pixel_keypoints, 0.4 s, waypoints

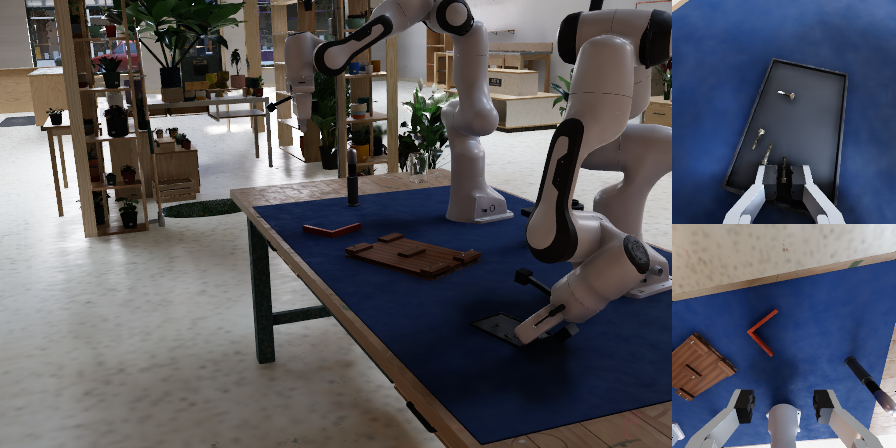R -106 -302 2206, 4 97 26, -15 -25 96, 50. L 391 215 1419, -48 59 65, 69 -21 70, 12. Camera 610, -3 -96 -26

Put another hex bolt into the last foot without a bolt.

R464296500 L734611500695655497690660502
